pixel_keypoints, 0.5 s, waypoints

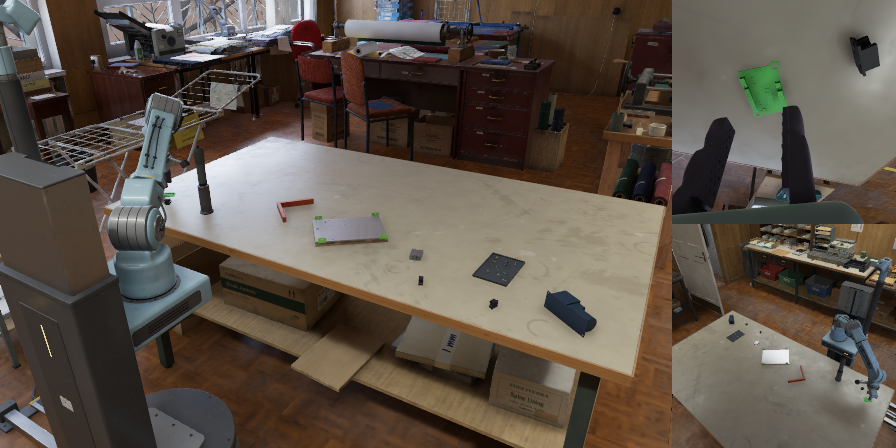R -629 -148 1980, 2 90 44, -1 44 -90, 39. Base. Camera 1543, -2 -90 -44

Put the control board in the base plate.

R326409508332450506329457511
